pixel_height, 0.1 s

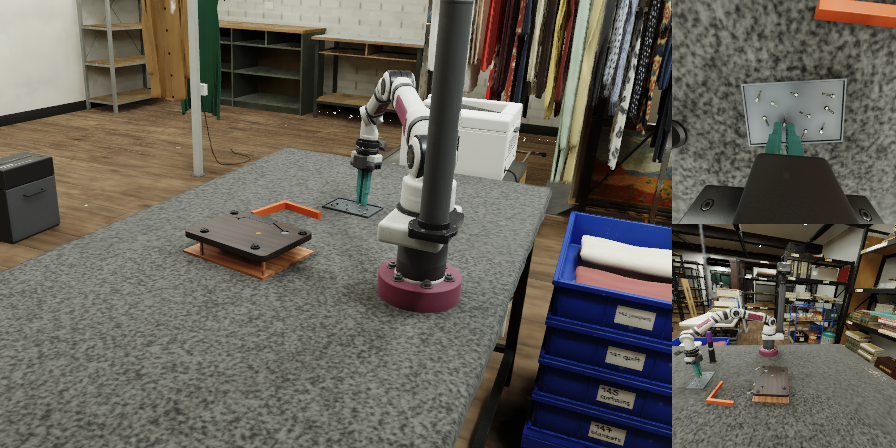R 97 566 1682, -6 100 -8, -78 0 63, 6. Camera 587, 2 36 93, 100 -4 0

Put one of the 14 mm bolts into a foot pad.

R359195038496511503498
